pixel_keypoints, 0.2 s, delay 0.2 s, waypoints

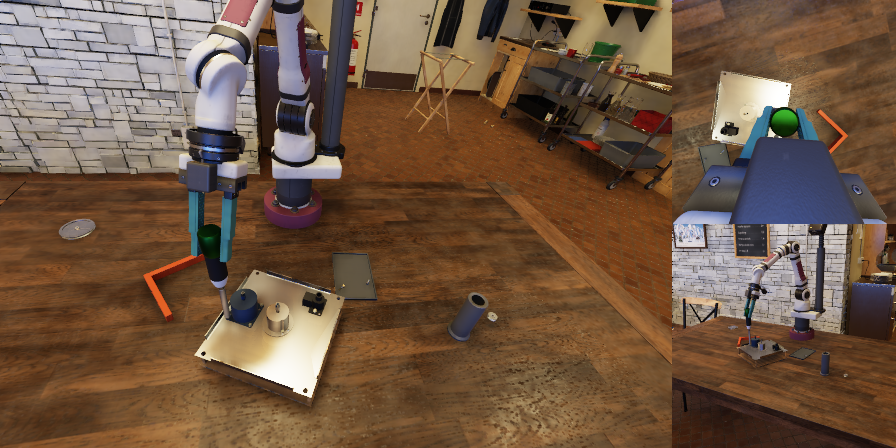R -186 39 464, -15 94 31, -98 -19 9, 34. Camera 1329, 11 -77 -62

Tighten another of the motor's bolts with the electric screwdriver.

R382422508385541510372537503
